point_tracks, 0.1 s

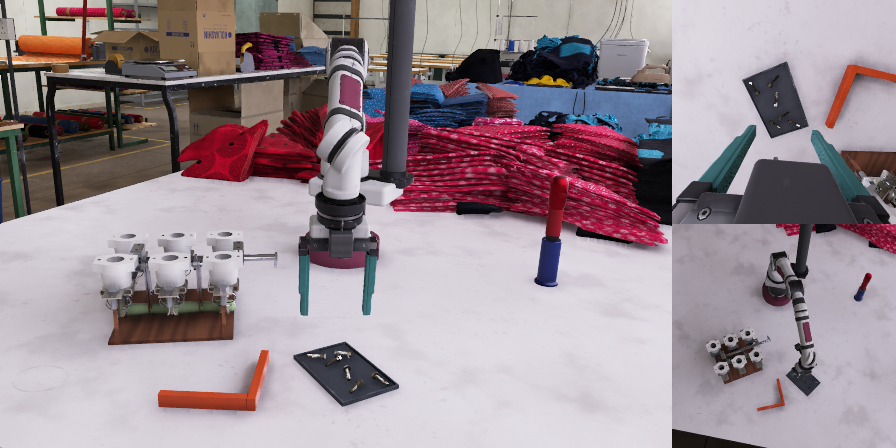R -1 121 914, -4 92 40, -100 -1 -9, 80. Camera 495, 3 -95 -30
0: (338.1, 230.6, 0.866)
1: (368.3, 304.7, 0.918)
2: (300.6, 305.1, 0.910)

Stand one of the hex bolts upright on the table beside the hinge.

0: (352.2, 247.3, 0.858)
1: (382.2, 320.7, 0.911)
2: (314.1, 321.6, 0.902)
